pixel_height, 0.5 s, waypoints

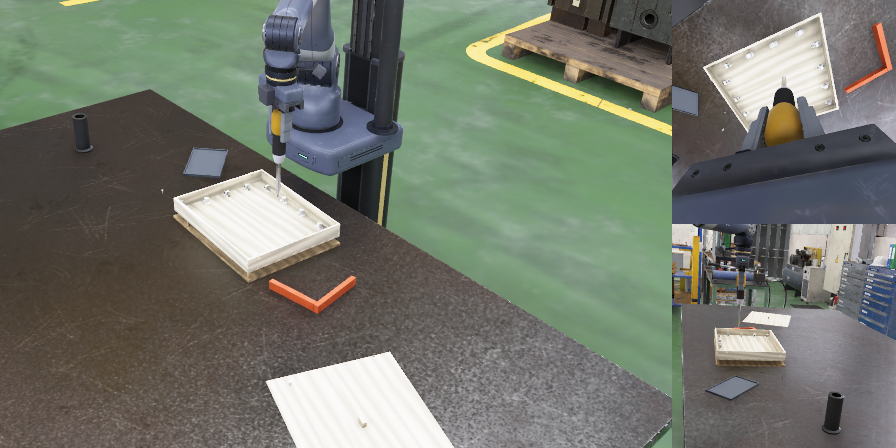R -79 800 1620, -1 100 0, 57 1 -82, 36. Base. Camera 1062, 3 54 84, 100 -5 0

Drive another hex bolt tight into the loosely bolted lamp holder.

R316157234500472499464 B500500500
